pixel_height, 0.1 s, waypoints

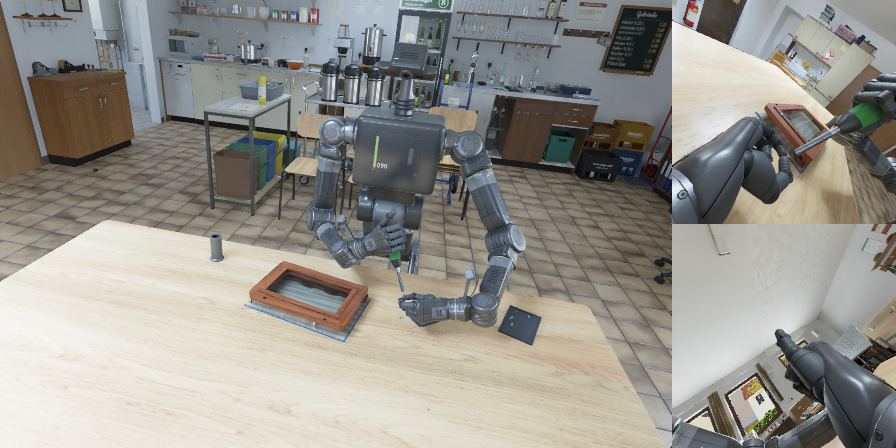R 248 515 1029, 93 -31 21, 1 -54 -84, 0, tips 65 95 79, 22 43 72, 6 38 69, -11 36 68, -27 37 70. L 246 706 946, -58 29 76, 79 0 61, 0, tips 18 -41 105, 19 -54 107, 7 -45 63, -10 -43 56, -22 -42 50. Base. Camera 779, 3 45 89, 100 -7 0

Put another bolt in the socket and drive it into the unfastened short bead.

R408225265500500501500t499501500i500501497m500503496r500502497l500501498 L402295077503510496501t500496498i501504498m500501501r500500501l500500500 B500501500
